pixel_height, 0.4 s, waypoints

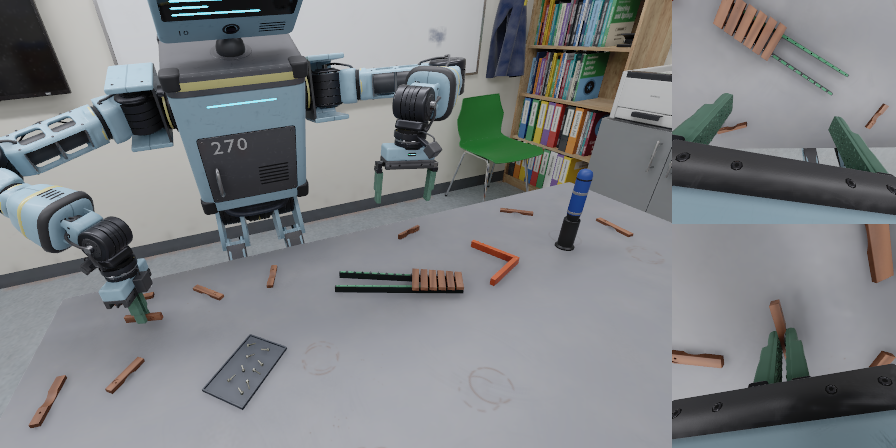R -479 549 604, 1 100 0, -2 0 100, 6. L 133 359 756, -9 100 -3, -98 -9 -17, 110. Base. Camera 585, -3 49 87, 100 7 0

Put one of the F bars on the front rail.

R165300073501457486494 L380199232485540521497
